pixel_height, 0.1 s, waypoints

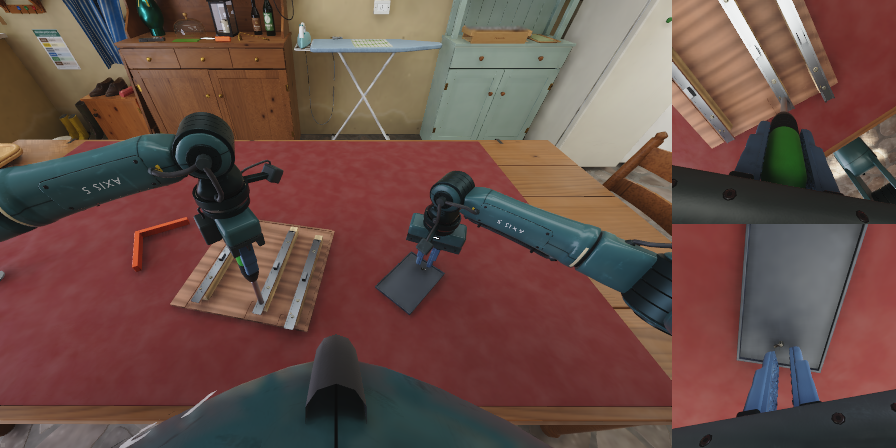R 214 502 382, 1 100 1, -93 0 38, 13. L -154 357 273, -1 100 -3, 60 -2 -80, 30. Base. Head 0 45. Camera 531, 0 71 71, 100 0 0

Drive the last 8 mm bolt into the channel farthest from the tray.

R426260029500542500500 L246260169500500499470 B500500500 E501500
